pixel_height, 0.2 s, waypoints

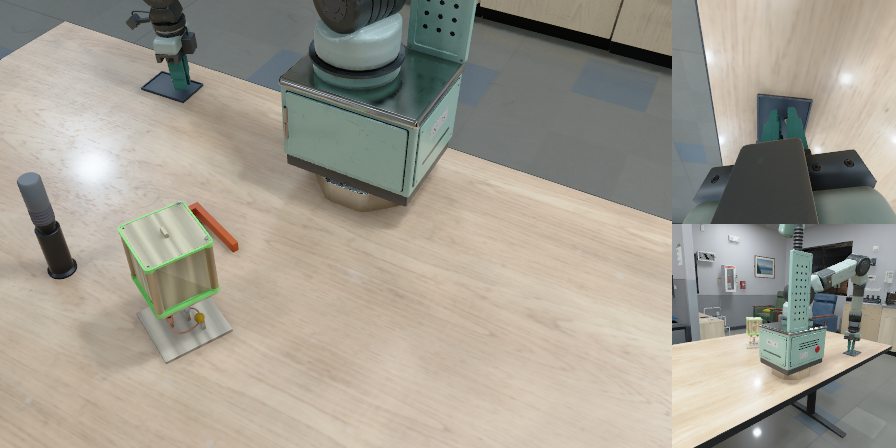R -327 866 1332, 5 100 -1, -17 0 -99, 12. Camera 893, 1 70 72, 100 -1 0

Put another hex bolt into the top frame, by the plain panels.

R182083022
